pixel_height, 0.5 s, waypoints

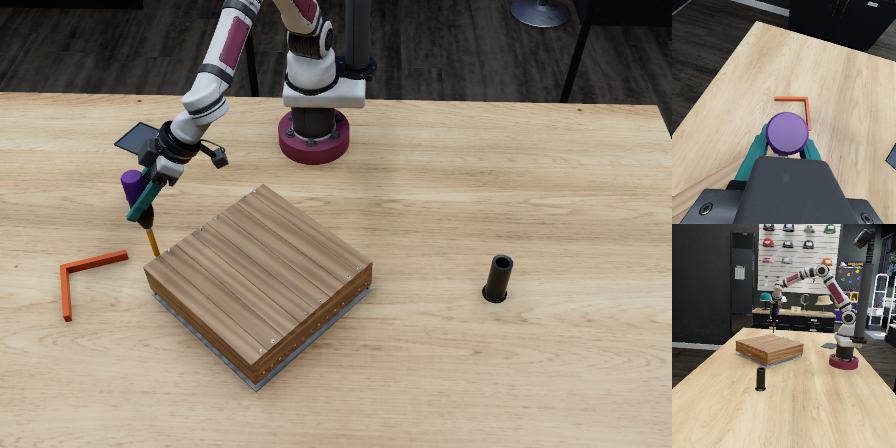R -356 835 802, -61 78 -13, -21 0 98, 36. Camera 1080, -1 74 67, 100 1 0

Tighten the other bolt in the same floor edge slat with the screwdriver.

R133206240500500500465
